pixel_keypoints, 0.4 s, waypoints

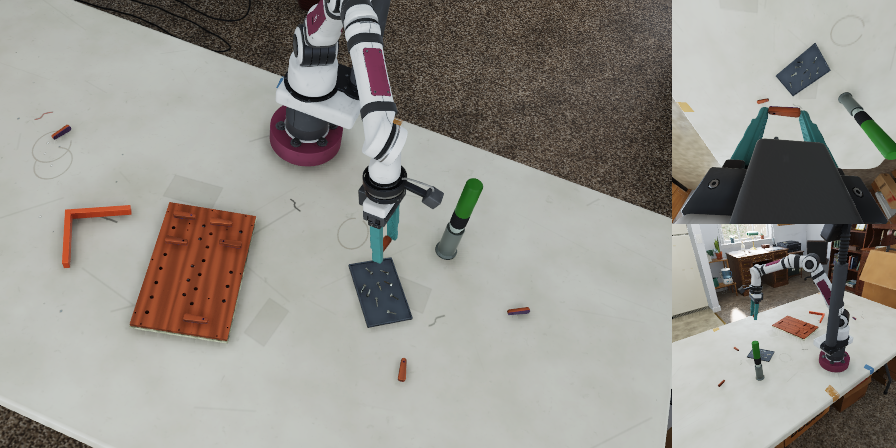R 86 36 1221, 6 65 76, 49 -68 55, 46. Camera 1255, 11 -57 -82

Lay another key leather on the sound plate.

R453419515440511507466495498
